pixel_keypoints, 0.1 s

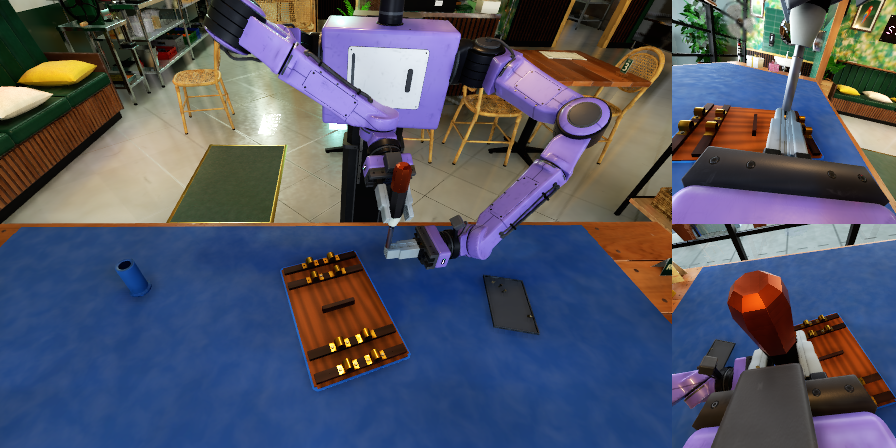R 122 -19 615, 14 95 -28, -98 10 -15, 35. L 125 62 709, -99 10 -13, -16 -67 72, 3. Base. Camera 634, 2 -74 -68

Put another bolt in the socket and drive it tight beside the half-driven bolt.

R549406503570484502549487505 L602530502552534497553542504
